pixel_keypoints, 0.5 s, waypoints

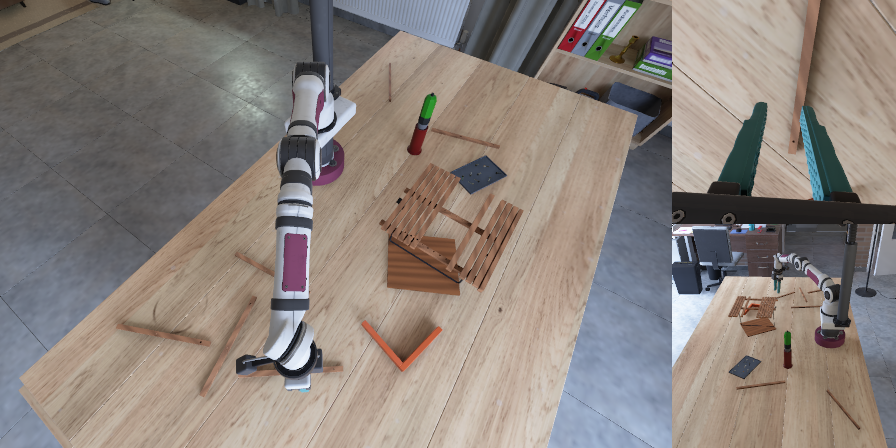R -63 306 594, 0 61 79, -6 -79 61, 32. Camera 725, 0 -50 -87

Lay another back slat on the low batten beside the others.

R484687462487721485486689468
